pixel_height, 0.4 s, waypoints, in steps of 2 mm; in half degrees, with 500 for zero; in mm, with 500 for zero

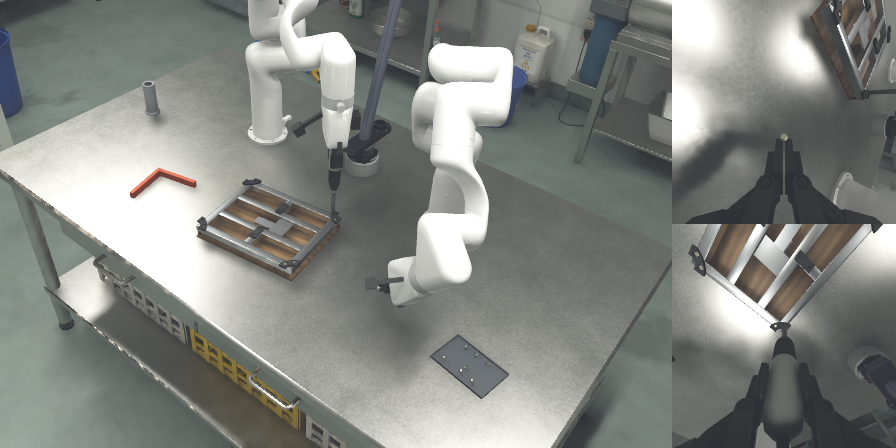R 33 992 1396, 0 100 0, -16 0 99, 31. L 164 1152 1103, -39 76 52, -13 -60 79, 2. Camera 1989, 2 66 75, 100 -3 0

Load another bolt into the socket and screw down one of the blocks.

R334156495499500500469 L361270414477541544498
